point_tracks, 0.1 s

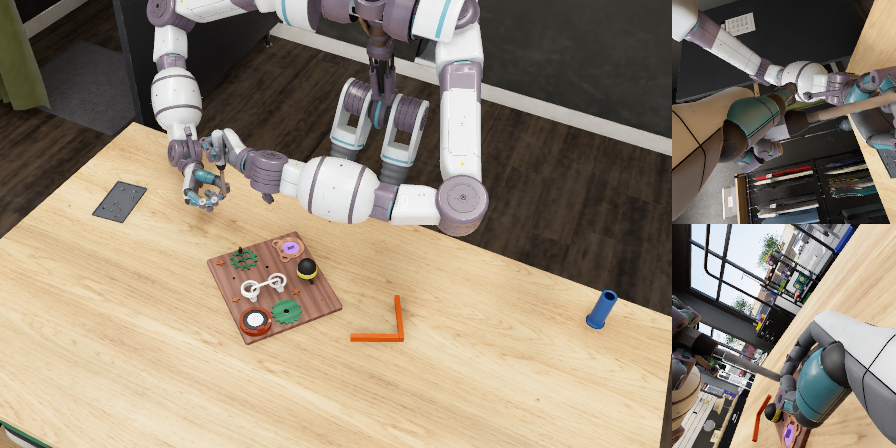R -297 -70 1792, 89 32 -33, -46 69 -57, 0, tips 23 51 132, 27 66 136, 9 55 84. L -360 -176 1681, -97 13 23, -3 82 -57, 0, tips 82 -119 97, 31 -41 81, 7 -45 73. Base. Camera 2149, 5 -69 -72
0: (187.7, 183.6, 1.832)
1: (226.2, 194.4, 1.797)
2: (222.0, 199.3, 1.786)
3: (0.023, 0.051, 0.132)
4: (0.027, 0.066, 0.136)
5: (0.009, 0.055, 0.084)
10: (236.4, 146.0, 1.654)
11: (191.4, 156.2, 1.675)
12: (192.6, 150.2, 1.687)
13: (0.082, -0.119, 0.097)
14: (0.031, -0.041, 0.081)
15: (0.007, -0.045, 0.073)
base: (0.000, 0.000, 0.000)

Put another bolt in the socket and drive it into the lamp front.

0: (187.7, 183.4, 1.832)
1: (226.2, 194.2, 1.797)
2: (222.1, 199.2, 1.786)
3: (0.025, 0.051, 0.132)
4: (0.028, 0.065, 0.134)
5: (0.009, 0.055, 0.085)
10: (236.2, 143.8, 1.649)
11: (190.9, 153.9, 1.671)
12: (192.2, 147.9, 1.682)
13: (0.084, -0.118, 0.098)
14: (0.031, -0.044, 0.078)
15: (0.008, -0.049, 0.069)
